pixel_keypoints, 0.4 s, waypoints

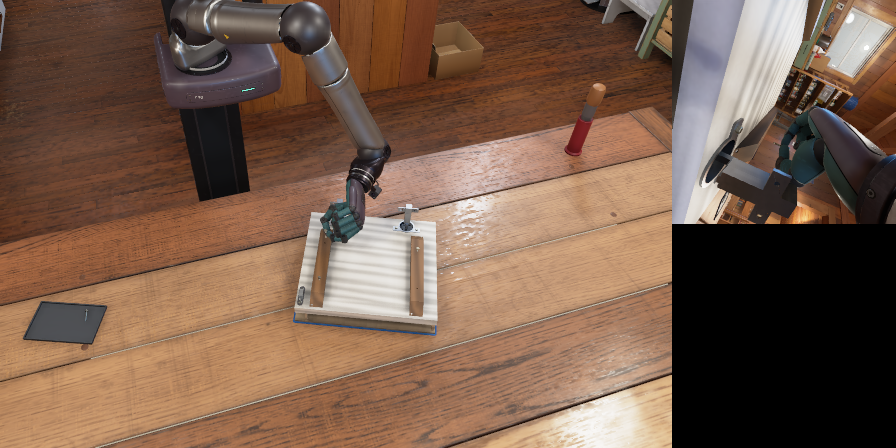R -29 22 1313, -85 53 -7, 46 66 -59, 0, tips 18 40 106, 19 53 108, 7 44 67, -10 42 60, -21 40 55. Base. Camera 1087, 1 -68 -74

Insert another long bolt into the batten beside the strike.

R531477507484513508489525506t500501500i500498499m500500500l500500500 B500500500
